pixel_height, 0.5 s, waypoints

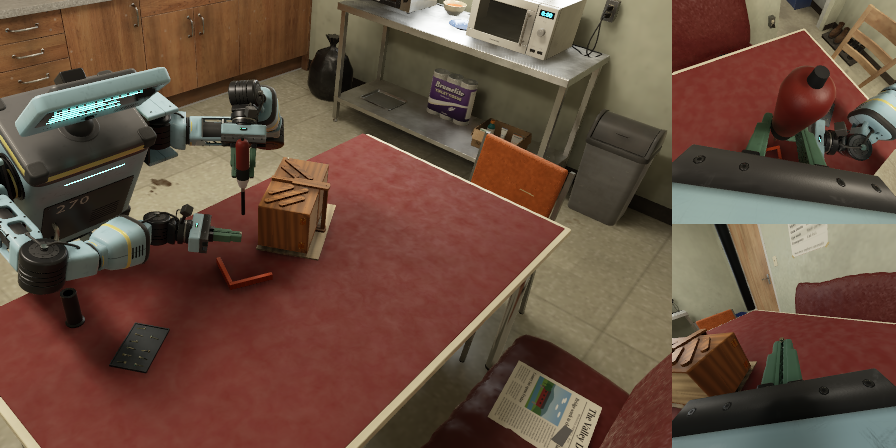R -183 963 1232, 99 10 8, 8 0 -100, 2. L -169 779 1258, 5 71 -70, -100 0 -8, 33. Base. Camera 1174, 5 59 81, 100 -8 0

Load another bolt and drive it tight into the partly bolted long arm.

R236236210500500502499 L238189361499500501490 B500500500
